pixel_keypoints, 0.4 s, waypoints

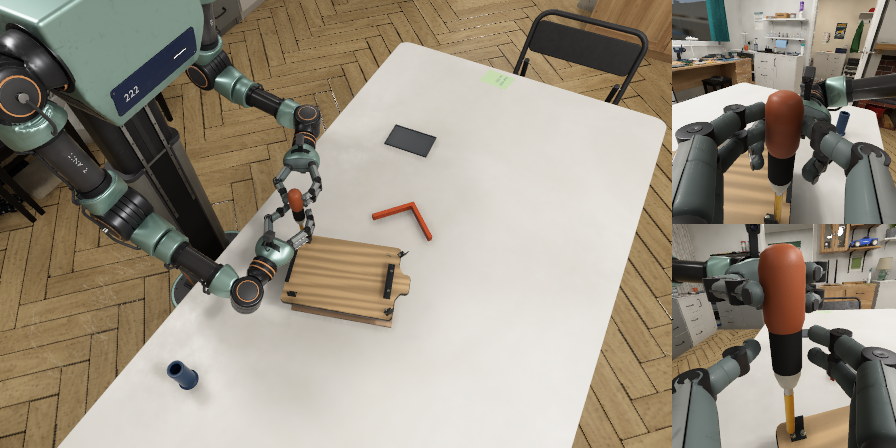R -95 -26 1072, 42 -77 48, 91 32 -27, 43, tips 0 -31 146, 12 30 147, -12 30 147. L -94 -62 1036, -8 86 -50, -99 -5 9, 27, tips 0 22 145, 12 -22 146, -12 -22 146. Base. Camera 1088, -5 -56 -83

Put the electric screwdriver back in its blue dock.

R435542500448475500472490498t500500500i500500500m500500500 L465398499452459498466459499t500469485i500525490m500528487 B500499500
